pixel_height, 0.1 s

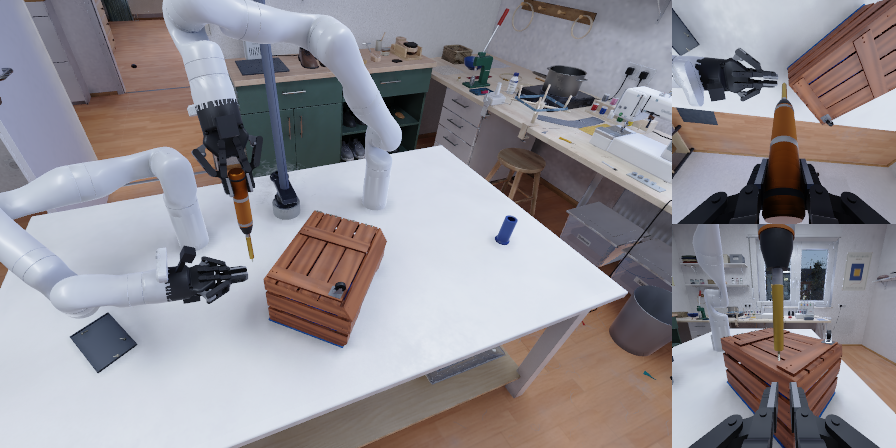R -217 624 552, 92 15 35, 36 0 -93, 12. L -180 380 573, 23 88 -42, 88 0 48, 31. Camera 807, 2 64 77, 100 -3 0

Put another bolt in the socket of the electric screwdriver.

R234274183 L256174430500500500470
